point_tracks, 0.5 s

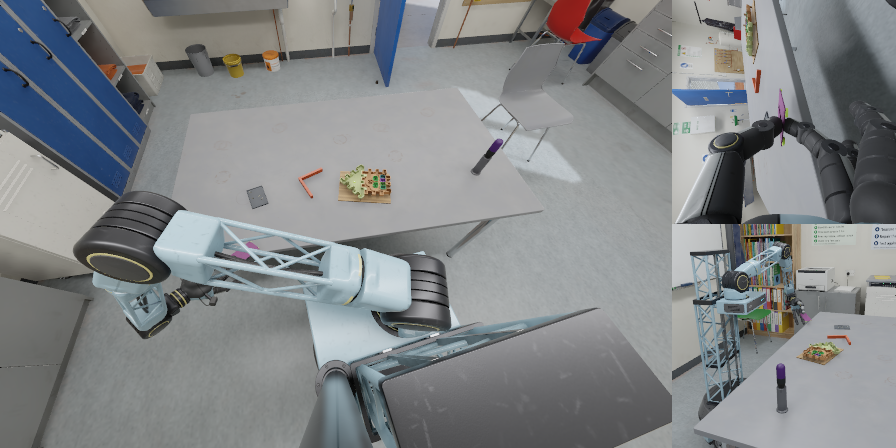R -396 146 858, 54 -47 70, -18 75 64, 0, tips 0 -12 175, 30 94 176, 0 6 177, -30 99 175. Base. Camera 884, 0 -48 -88
0: (200.0, 282.5, 0.774)
1: (229.9, 259.9, 0.851)
2: (230.6, 263.3, 0.864)
3: (0.000, -0.012, 0.175)
4: (0.030, 0.094, 0.176)
5: (0.000, 0.006, 0.177)
6: (-0.030, 0.099, 0.175)
base: (0.000, 0.000, 0.000)

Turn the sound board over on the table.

0: (191.9, 261.5, 0.734)
1: (228.2, 256.4, 0.831)
2: (226.2, 260.4, 0.837)
3: (0.000, 0.000, 0.170)
5: (0.000, -0.012, 0.167)
6: (-0.030, 0.095, 0.176)
